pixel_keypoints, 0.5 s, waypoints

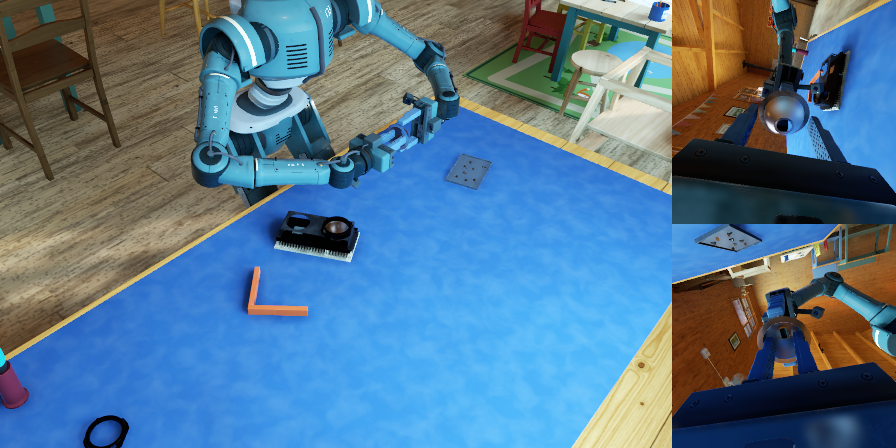R 153 -219 1591, 68 -47 56, -73 -45 51, 26. L 168 -228 1603, -67 47 -57, -1 76 65, 70. Base. Camera 1056, 2 -76 -65

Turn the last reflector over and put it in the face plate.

R527400499567376498550365500 L600329511572379514574335513 B500500500
